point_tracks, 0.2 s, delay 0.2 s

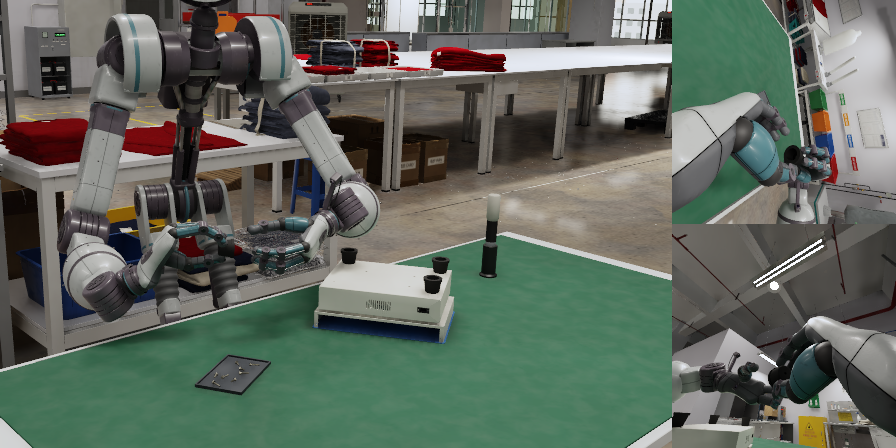R -252 50 1761, 97 3 23, 14 -86 -50, 24, tips 21 33 153, 34 77 155, 9 79 154. L -166 40 1784, -97 4 -24, -20 -68 70, 56, tips 21 -20 153, 34 -96 155, 9 -96 155. Base. Camera 715, 3 -97 -26
0: (158.7, 245.2, 1.734)
1: (215.7, 255.2, 1.772)
2: (217.2, 237.7, 1.750)
3: (0.021, 0.033, 0.153)
4: (0.034, 0.077, 0.155)
5: (0.009, 0.079, 0.154)
10: (312.2, 239.0, 1.812)
11: (255.4, 229.2, 1.810)
12: (260.1, 253.9, 1.757)
13: (0.021, -0.020, 0.153)
14: (0.034, -0.096, 0.155)
15: (0.009, -0.096, 0.155)
base: (0.000, 0.000, 0.000)

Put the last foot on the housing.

0: (165.3, 245.6, 1.740)
1: (222.6, 249.1, 1.774)
2: (222.8, 237.3, 1.760)
3: (0.023, 0.047, 0.150)
4: (0.033, 0.070, 0.153)
5: (0.008, 0.072, 0.151)
